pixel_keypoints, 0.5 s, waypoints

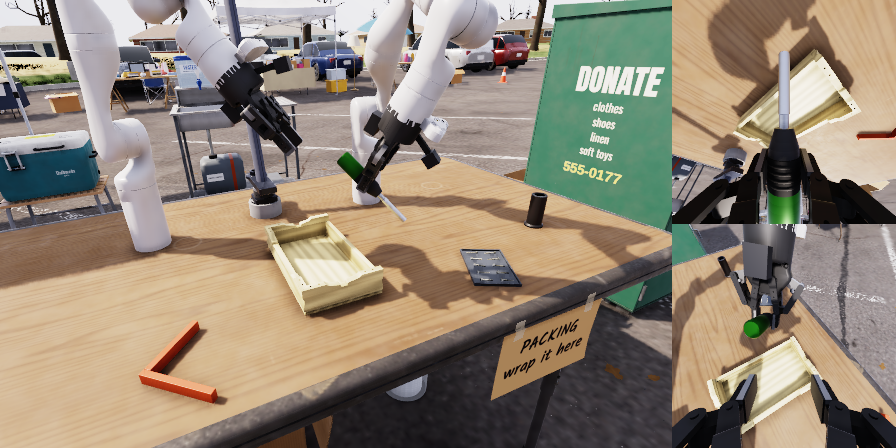R -88 -155 674, 64 72 27, -12 43 -89, 58. L 66 -92 729, -42 72 56, -37 43 -82, 33. Camera 460, -4 -90 -43

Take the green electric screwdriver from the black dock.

R406294500456366500447381500 L538363488499445468501433463
